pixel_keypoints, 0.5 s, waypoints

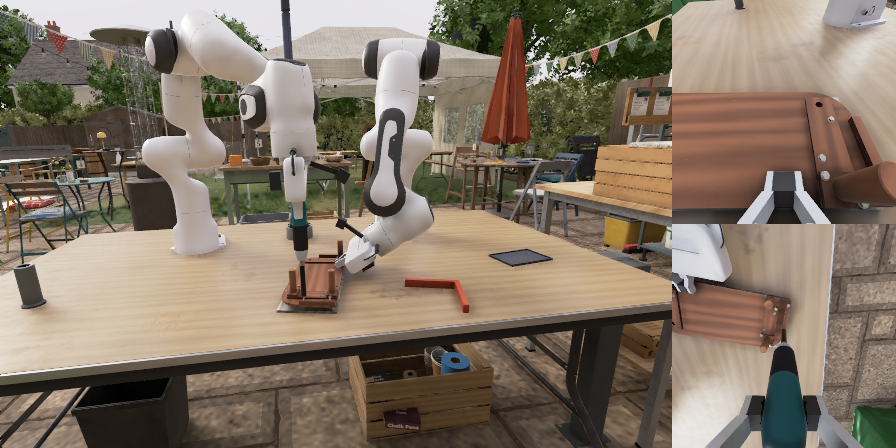R -77 -29 721, 4 97 25, 8 24 -97, 31. L 10 107 973, -83 51 22, 10 -25 96, 0. Camera 380, -3 -97 -25

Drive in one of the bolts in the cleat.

R457357484461446479461451491 L539527503503556507502562499
